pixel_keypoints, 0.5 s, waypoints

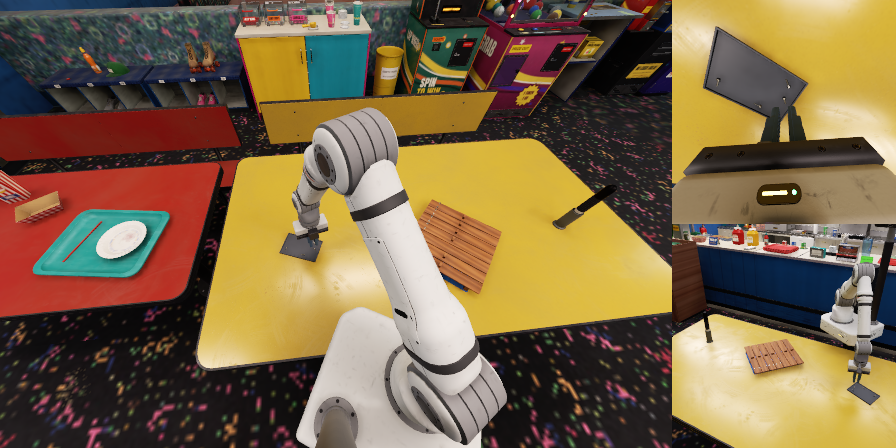R -85 69 838, 2 64 77, 94 -27 20, 11. Base. Head 22 55. Camera 785, 0 -57 -82

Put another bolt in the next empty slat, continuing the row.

R474504554474534548480531548 B500500500 E500500
